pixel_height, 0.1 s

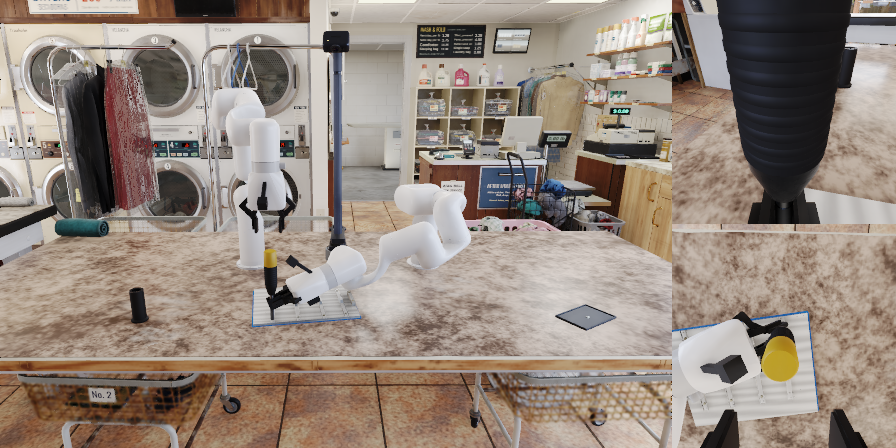R -188 341 1210, 0 100 0, -100 0 -2, 60. L -172 561 1191, -89 30 -34, -36 1 93, 10. Camera 627, 0 27 96, 100 0 0

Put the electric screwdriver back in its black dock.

R268226281500533500500 L275300065500500500490
